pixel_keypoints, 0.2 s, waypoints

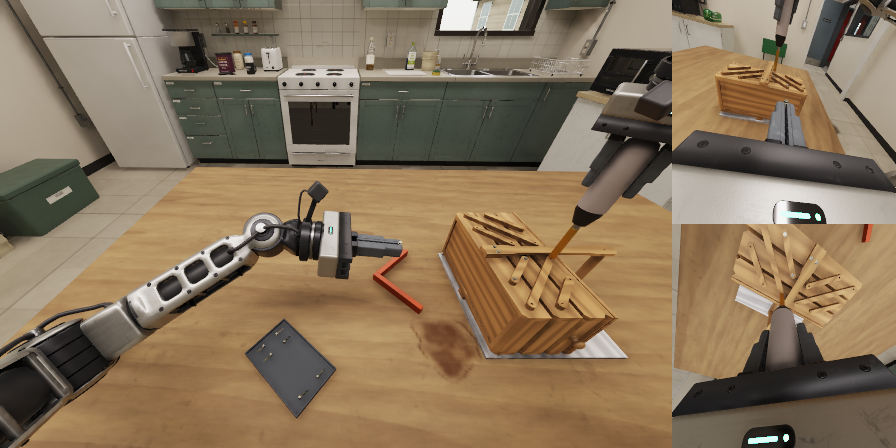R 404 -61 356, 10 72 69, -69 -45 57, 35. L 95 40 401, 99 10 5, -2 63 -78, 2. Base. Camera 485, 0 -78 -62

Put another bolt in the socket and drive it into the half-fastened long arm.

R842310510791449516751432500 L484524500557539505555528495 B500500500
